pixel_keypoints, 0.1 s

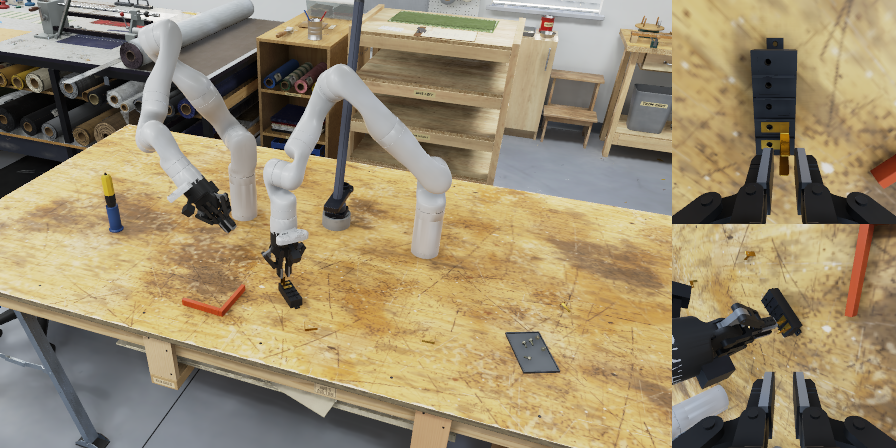R -310 -2 1628, 61 76 22, -73 43 54, 13. L -150 131 1664, -4 84 54, -89 21 -40, 15. Camera 1078, 3 -85 -53

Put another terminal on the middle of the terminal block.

L447507491442562492454558492
